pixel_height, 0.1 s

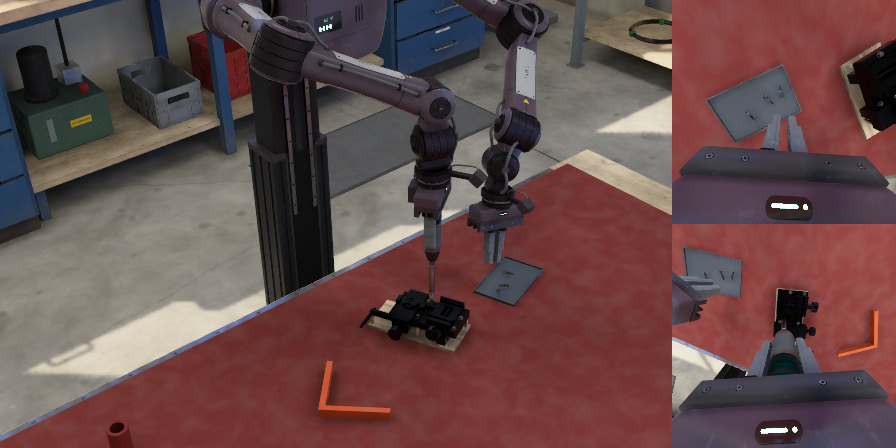R 134 1041 1494, 0 100 -1, -31 -1 -95, 34. L 272 1189 1617, -6 98 -21, -89 -15 -43, 9. Base. Camera 1263, -3 56 83, 100 5 0

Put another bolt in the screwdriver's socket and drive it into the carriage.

R432234224500500500466 L496260066521487495501 B500500500
